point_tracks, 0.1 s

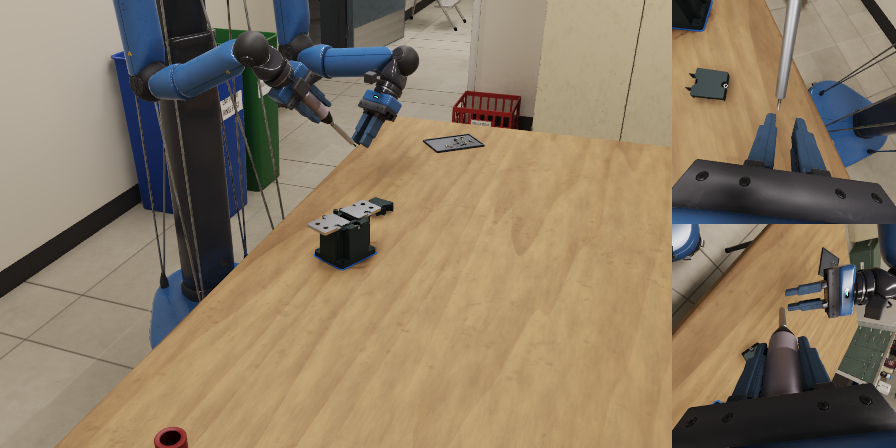R -39 -260 1622, 61 47 64, 54 -84 9, 35. L 63 -209 1759, -47 88 -2, -62 -32 72, 22. Base. Camera 737, -2 -89 -46
0: (283.3, 77.8, 1.546)
1: (311.5, 119.0, 1.620)
2: (324.5, 99.2, 1.625)
10: (383.4, 96.3, 1.761)
11: (355.1, 136.8, 1.774)
12: (366.0, 140.8, 1.744)
base: (0.000, 0.000, 0.000)

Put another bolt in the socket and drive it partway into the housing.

0: (285.5, 71.3, 1.516)
1: (312.8, 114.6, 1.587)
2: (324.5, 98.3, 1.595)
10: (389.6, 92.5, 1.771)
11: (363.3, 134.0, 1.786)
12: (371.9, 136.5, 1.754)
